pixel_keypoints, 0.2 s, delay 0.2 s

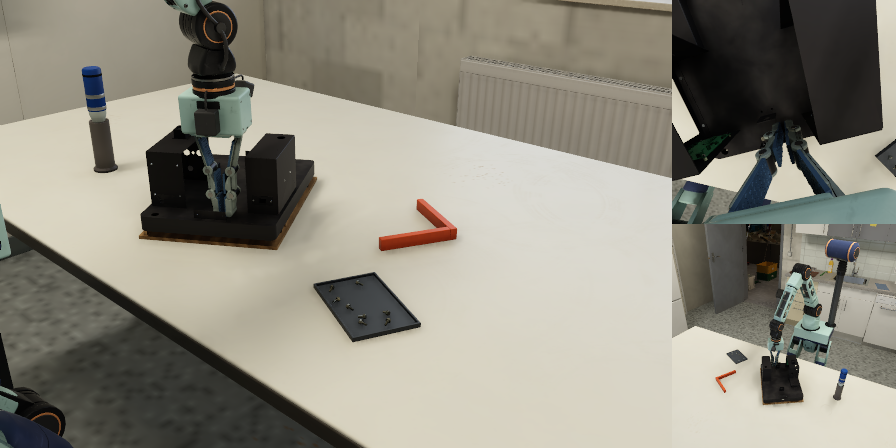R -179 -34 1147, 2 90 43, 98 6 -17, 6. Base. Camera 514, 0 -91 -42

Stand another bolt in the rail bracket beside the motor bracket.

R382361500376466501400469499 B500500500
